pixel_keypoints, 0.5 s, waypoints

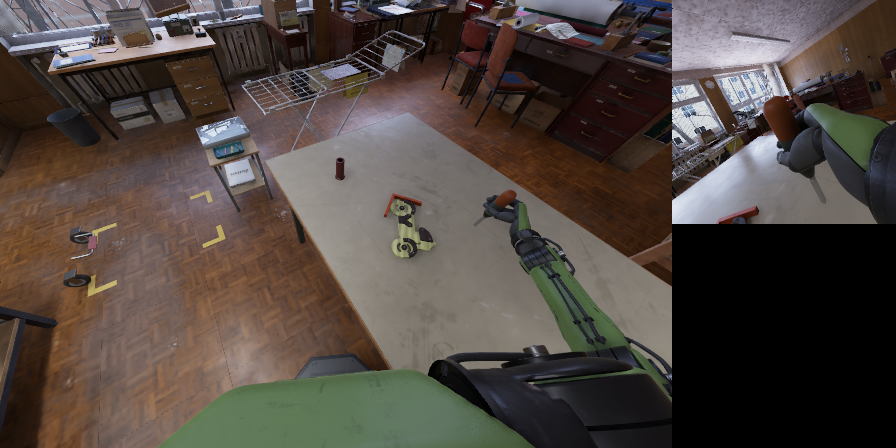R 487 -61 720, -50 -38 77, 72 -69 13, 2, tips 15 46 122, 23 63 123, 6 62 123, -11 45 58. Base. Head -5 54. Camera 1506, 0 -59 -81

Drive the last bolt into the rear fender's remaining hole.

R648458583615442581618439578t500519491i500497500m499491495r500498500 B500500501 E498497
